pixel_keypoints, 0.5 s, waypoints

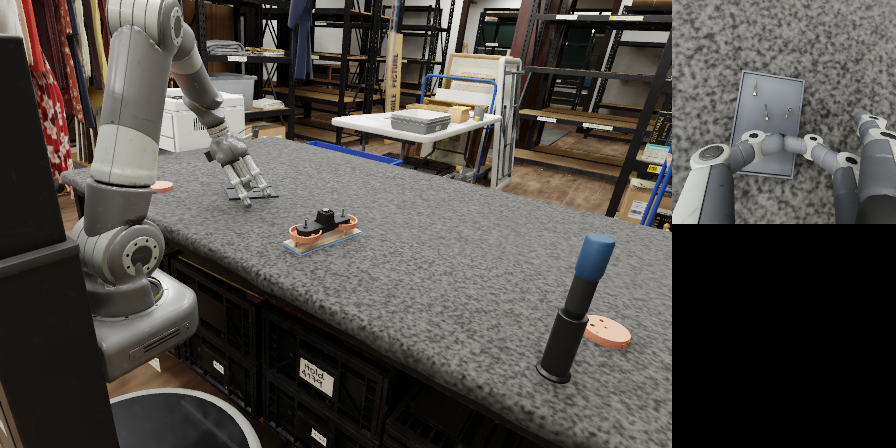R -263 -107 1212, 32 81 49, 44 34 -83, 0, tips 0 -11 158, 30 99 175, 0 8 160, -30 104 172. Base. Camera 427, 7 -92 -40

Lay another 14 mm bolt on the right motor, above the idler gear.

R392389497409441497410444497t500509495i500495502m500485491r500491504
